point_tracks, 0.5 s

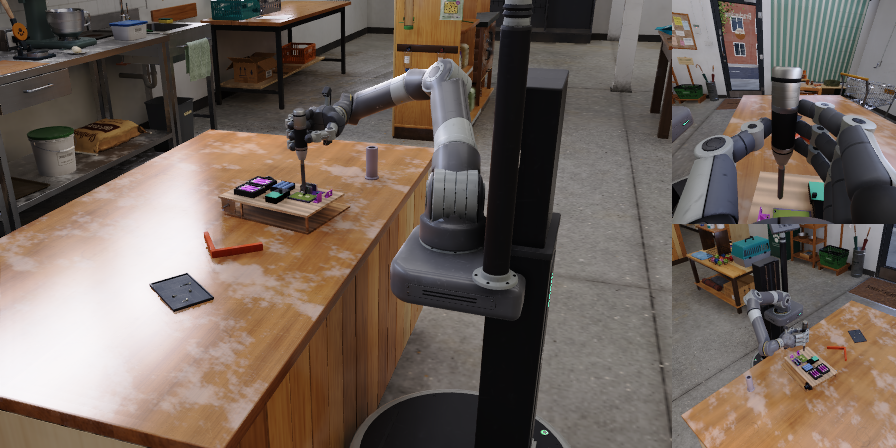R -91 -236 1837, -47 40 -78, -88 -17 44, 28, tips 0 -26 176, 30 24 178, 0 25 177, -30 25 178. Base. Camera 751, -2 -92 -39
0: (323.1, 123.0, 1.931)
1: (309.1, 136.6, 1.826)
2: (294.0, 134.6, 1.847)
3: (0.000, -0.026, 0.176)
4: (0.030, 0.024, 0.178)
5: (0.000, 0.025, 0.177)
6: (-0.030, 0.025, 0.178)
base: (0.000, 0.000, 0.000)

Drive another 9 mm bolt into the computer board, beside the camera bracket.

0: (329.4, 127.5, 1.947)
1: (311.6, 138.8, 1.845)
2: (301.6, 137.3, 1.861)
3: (0.000, 0.000, 0.165)
4: (0.030, 0.008, 0.173)
5: (0.000, 0.011, 0.173)
6: (-0.030, 0.009, 0.173)
